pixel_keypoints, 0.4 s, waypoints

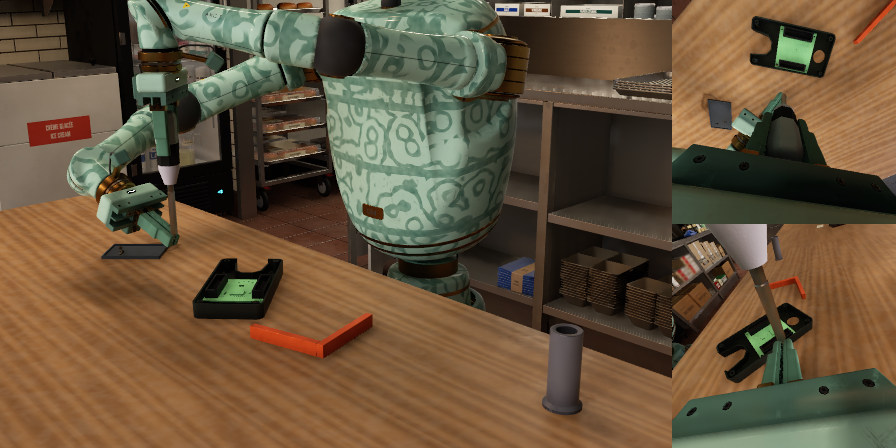R -281 23 1391, 74 56 -37, -58 24 -78, 2. L -272 -127 1340, 2 96 28, -14 28 -95, 33. Base. Camera 1266, -2 -96 -28

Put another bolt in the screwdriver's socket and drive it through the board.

R288461500337517499330520501 L327272501323387506342380495 B500500500
